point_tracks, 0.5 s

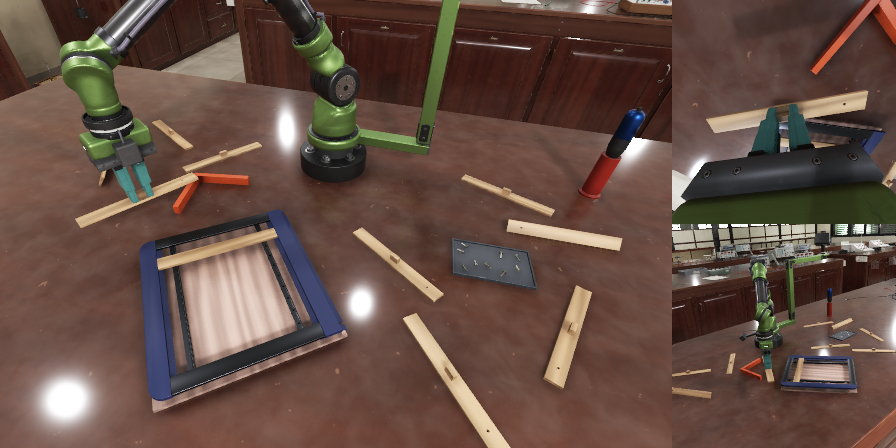R -363 -60 665, -2 75 66, 72 -45 53, 17. Camera 508, 2 -75 -66
0: (113.0, 130.5, 0.586)
1: (128.0, 194.3, 0.656)
2: (148.0, 186.4, 0.675)

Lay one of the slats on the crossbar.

0: (178.9, 148.1, 0.575)
1: (190.9, 208.2, 0.651)
2: (202.1, 205.1, 0.658)
